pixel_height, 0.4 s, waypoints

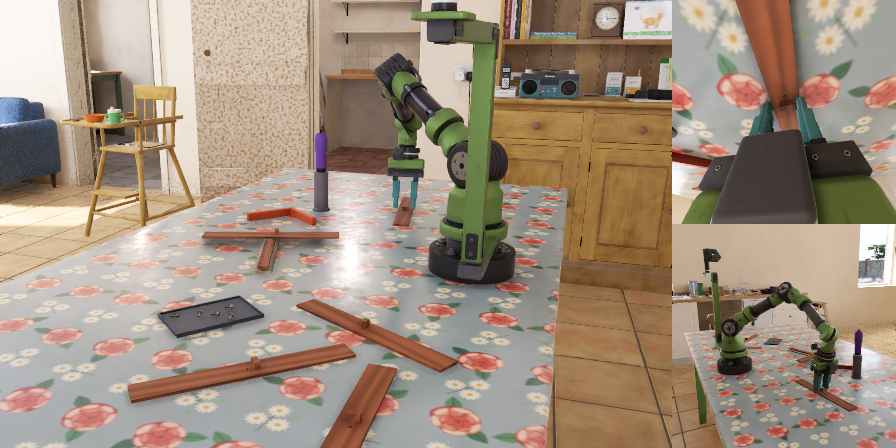R 187 402 1668, -4 98 -17, 98 0 -18, 36. Camera 426, 0 27 96, 100 0 0

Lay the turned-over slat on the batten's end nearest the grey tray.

R404205018501500500464
